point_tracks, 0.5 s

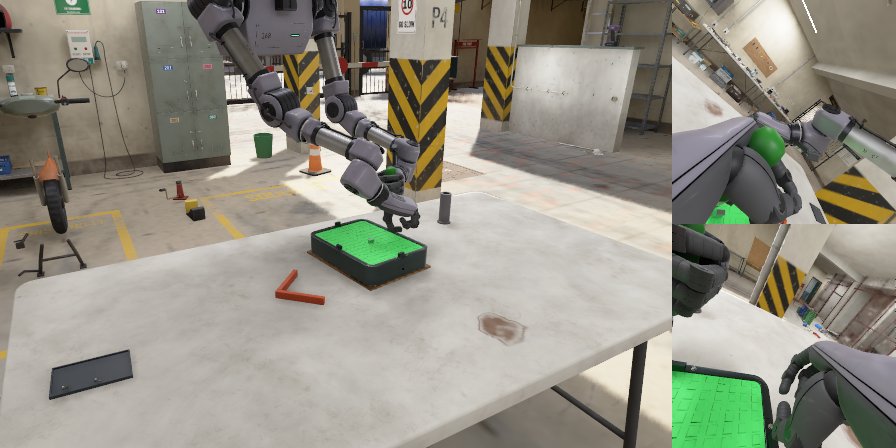R 188 20 1342, 17 85 50, 97 -23 5, 1, tips 15 35 108, 22 58 110, 5 44 74, -11 40 66, -27 38 59. L 110 -121 1428, -85 20 -48, -52 -30 80, 0, tips 15 -22 123, 19 -28 114, 5 -43 76, -11 -39 74, -26 -36 72. Base. Camera 641, -1 -93 -37
0: (398.7, 191.8, 1.283)
1: (399.7, 231.2, 1.341)
2: (407.0, 229.5, 1.343)
3: (0.015, 0.035, 0.108)
4: (0.022, 0.058, 0.110)
5: (0.005, 0.044, 0.074)
6: (-0.011, 0.040, 0.066)
7: (-0.027, 0.038, 0.059)
10: (404.8, 175.1, 1.486)
11: (370.6, 180.7, 1.436)
12: (374.6, 182.3, 1.420)
13: (0.015, -0.022, 0.123)
14: (0.019, -0.028, 0.114)
15: (0.005, -0.043, 0.076)
16: (-0.011, -0.039, 0.074)
17: (-0.026, -0.036, 0.072)
base: (0.000, 0.000, 0.000)

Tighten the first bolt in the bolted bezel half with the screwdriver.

0: (398.7, 189.3, 1.280)
1: (399.7, 228.9, 1.339)
2: (407.2, 227.1, 1.340)
4: (0.022, 0.057, 0.109)
7: (-0.027, 0.037, 0.059)
10: (404.7, 173.6, 1.485)
11: (370.3, 179.0, 1.436)
12: (374.3, 180.6, 1.420)
13: (0.020, -0.040, 0.120)
14: (0.018, -0.013, 0.101)
15: (0.005, -0.042, 0.073)
16: (-0.011, -0.041, 0.066)
17: (-0.027, -0.037, 0.059)
